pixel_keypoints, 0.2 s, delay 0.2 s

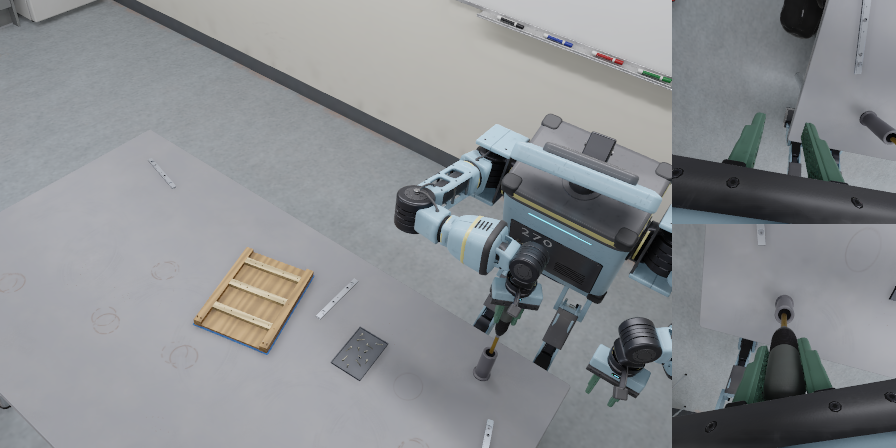R 415 232 1520, -6 71 71, -99 -14 5, 31. L 593 380 1385, -7 71 70, -79 -47 39, 40. Base. Camera 2212, 7 -71 -70

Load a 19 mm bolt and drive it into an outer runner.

R684579484674627486667626485 L783708500 B500500500
